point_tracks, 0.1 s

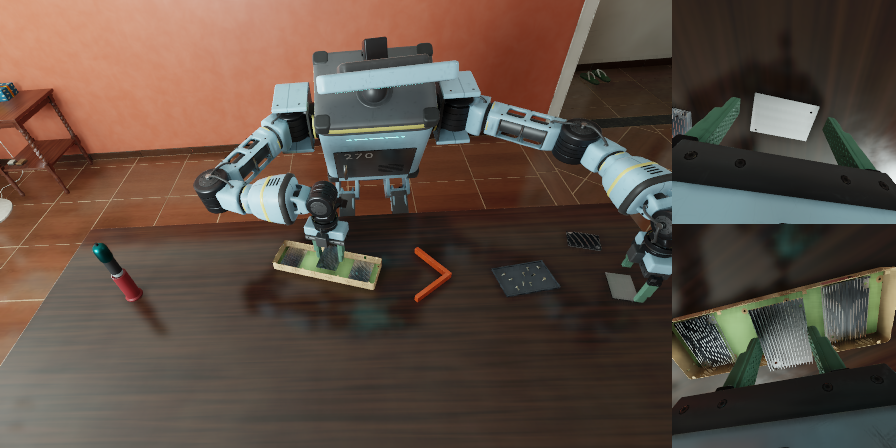R -16 88 1102, 9 72 69, 95 16 -28, 56. L 768 144 990, 8 72 69, -25 69 -68, 104. Base. Camera 887, -8 -72 -69
0: (324.9, 223.7, 1.019)
1: (316.9, 251.3, 1.112)
2: (341.9, 256.1, 1.091)
10: (656.3, 247.5, 0.907)
11: (639.9, 298.4, 0.948)
12: (626.3, 260.6, 1.032)
base: (0.000, 0.000, 0.000)

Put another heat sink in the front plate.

0: (324.7, 224.4, 1.020)
1: (318.4, 252.3, 1.112)
2: (339.8, 256.4, 1.093)
10: (656.5, 247.5, 0.907)
11: (640.1, 298.5, 0.948)
12: (626.3, 260.7, 1.032)
